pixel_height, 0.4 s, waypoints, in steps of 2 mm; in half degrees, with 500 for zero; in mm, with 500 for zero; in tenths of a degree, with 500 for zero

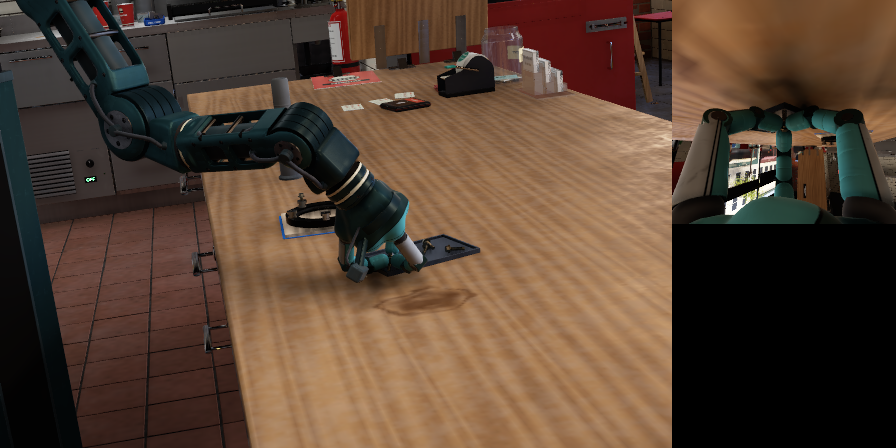R 32 421 1311, 21 77 61, -70 -32 64, 7, tips 0 -11 135, 10 6 136, -10 6 136. Base. Camera 1194, -3 27 96, 99 11 0

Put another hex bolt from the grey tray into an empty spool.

R390260388500500500493t500501500i498498499m502497498
